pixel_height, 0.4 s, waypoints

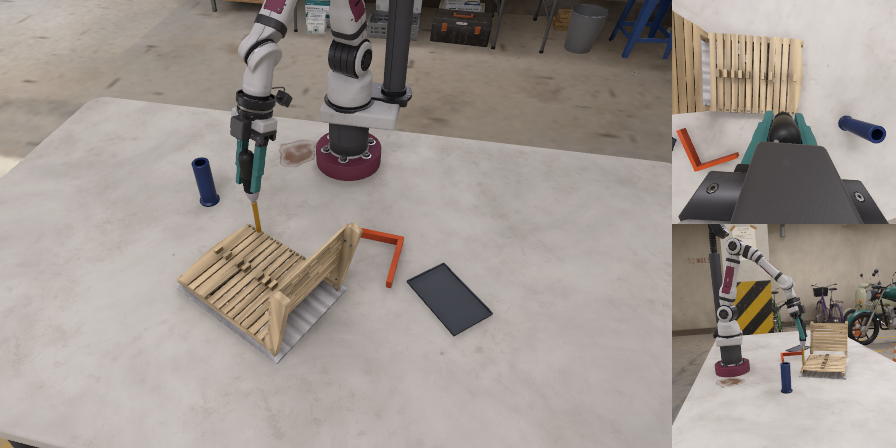R -173 584 708, -19 96 -22, -77 0 64, 31. Camera 765, 0 70 71, 100 1 0

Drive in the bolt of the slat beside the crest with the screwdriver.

R247182176500500500469
